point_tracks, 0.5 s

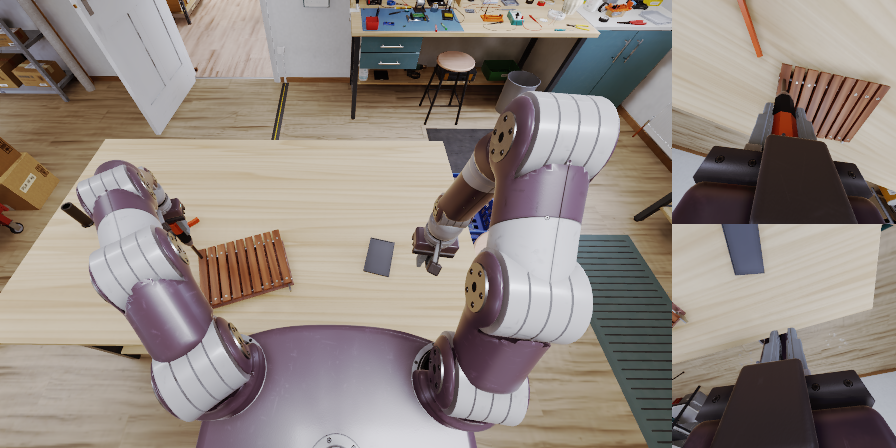R 231 97 748, -1 56 83, 99 12 -7, 12. L -488 23 889, 0 57 83, 95 -26 18, 31. Base. Camera 1731, 0 -55 -83
0: (436.6, 236.4, 0.648)
1: (416.6, 259.3, 0.749)
2: (428.8, 260.8, 0.747)
10: (159.3, 206.8, 0.790)
11: (187.4, 228.2, 0.894)
12: (170.5, 232.5, 0.885)
base: (0.000, 0.000, 0.000)

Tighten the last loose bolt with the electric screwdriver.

0: (436.4, 236.2, 0.648)
1: (416.4, 259.2, 0.749)
2: (428.7, 260.7, 0.747)
10: (160.2, 207.8, 0.793)
11: (182.9, 230.3, 0.894)
12: (176.2, 232.0, 0.890)
